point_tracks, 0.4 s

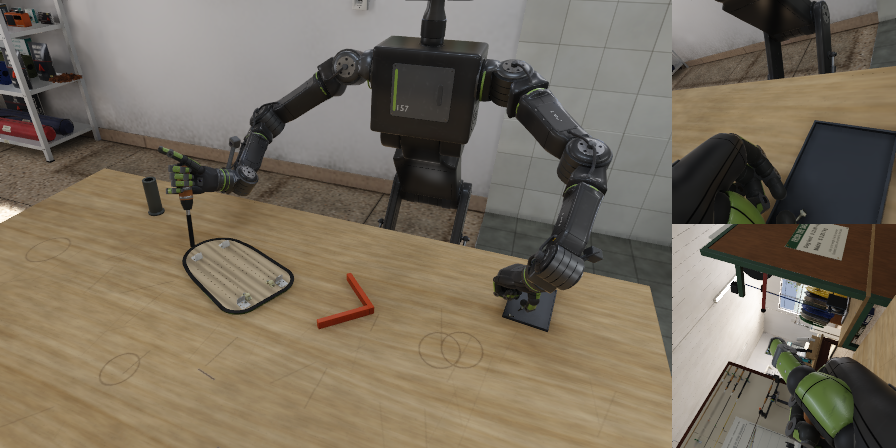R -383 -120 1079, -16 10 -98, -99 -9 15, 0, tips 65 95 80, 22 32 66, 6 29 60, -11 26 58, -29 44 73. L 406 177 1036, 14 80 58, 35 51 -79, 3, tips 17 -34 106, 18 -60 108, 6 -43 74, -10 -40 66, -21 -39 59. Base. Camera 728, 0 -84 -54
0: (193.6, 171.5, 1.197)
1: (174.0, 171.5, 1.078)
2: (166.0, 170.9, 1.081)
3: (0.065, 0.095, 0.080)
4: (0.022, 0.032, 0.066)
5: (0.006, 0.029, 0.060)
6: (-0.011, 0.026, 0.058)
7: (-0.029, 0.044, 0.073)
10: (522.5, 261.7, 0.966)
11: (521.0, 305.8, 1.027)
12: (514.2, 299.3, 1.045)
13: (0.017, -0.034, 0.106)
14: (0.018, -0.060, 0.108)
15: (0.006, -0.043, 0.074)
16: (-0.010, -0.040, 0.066)
17: (-0.021, -0.039, 0.059)
base: (0.000, 0.000, 0.000)

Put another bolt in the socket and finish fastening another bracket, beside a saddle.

0: (193.6, 171.2, 1.197)
1: (174.0, 171.3, 1.077)
2: (166.0, 170.7, 1.080)
3: (0.064, 0.095, 0.081)
4: (0.021, 0.033, 0.063)
5: (0.005, 0.032, 0.058)
6: (-0.012, 0.029, 0.054)
7: (-0.029, 0.044, 0.072)
10: (523.9, 265.2, 0.968)
11: (522.2, 308.8, 1.029)
12: (515.3, 302.3, 1.047)
13: (0.018, -0.034, 0.106)
